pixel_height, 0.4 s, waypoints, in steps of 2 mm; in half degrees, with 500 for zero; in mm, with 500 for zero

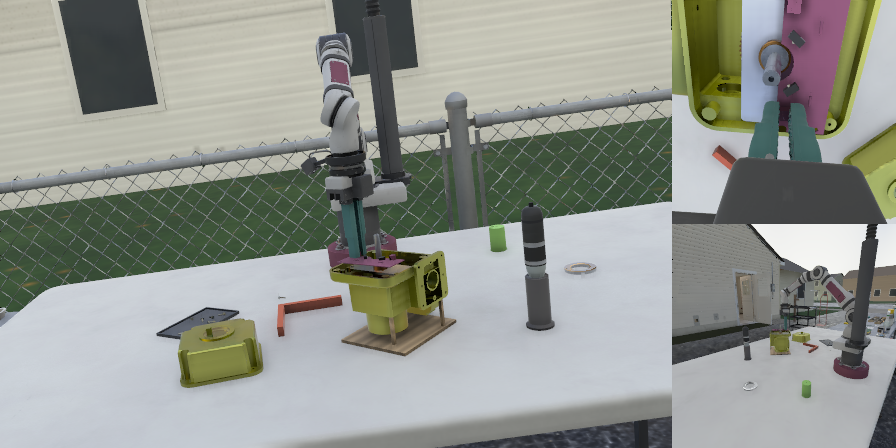R -8 335 1214, -1 100 1, -66 0 -75, 8. Camera 1258, -3 23 97, 99 14 0

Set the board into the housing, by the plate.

R358252458500502500493
